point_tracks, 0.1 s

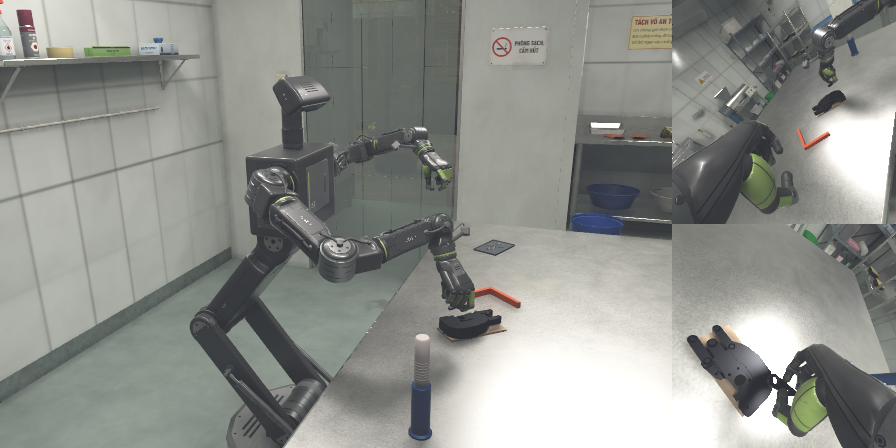R 310 221 1481, -13 87 47, 60 45 -66, 3, tips 18 34 107, 19 60 107, 6 45 63, -10 43 56, -22 42 51. L 337 -107 1874, 12 99 11, -46 -5 89, 16, tips 17 -25 106, 17 -69 107, 6 -44 74, -10 -40 66, -21 -39 59. Base. Camera 749, -2 -95 -30
0: (463.5, 268.8, 1.424)
1: (449.3, 304.5, 1.488)
2: (455.7, 309.2, 1.473)
3: (0.018, 0.034, 0.107)
4: (0.019, 0.060, 0.107)
5: (0.006, 0.045, 0.063)
6: (-0.010, 0.043, 0.056)
7: (-0.022, 0.042, 0.051)
10: (432.3, 155.1, 1.861)
11: (432.6, 191.1, 1.890)
12: (439.3, 191.0, 1.859)
13: (0.017, -0.025, 0.106)
14: (0.017, -0.069, 0.107)
15: (0.006, -0.044, 0.074)
16: (-0.010, -0.040, 0.066)
17: (-0.021, -0.039, 0.059)
base: (0.000, 0.000, 0.000)

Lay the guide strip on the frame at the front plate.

0: (472.0, 264.9, 1.473)
1: (458.3, 301.9, 1.527)
2: (463.2, 305.8, 1.512)
3: (0.019, 0.043, 0.102)
4: (0.020, 0.052, 0.103)
5: (0.006, 0.044, 0.063)
6: (-0.010, 0.043, 0.055)
7: (-0.021, 0.041, 0.051)
10: (432.3, 155.1, 1.861)
11: (432.7, 191.1, 1.891)
12: (439.4, 191.0, 1.859)
15: (0.007, -0.043, 0.074)
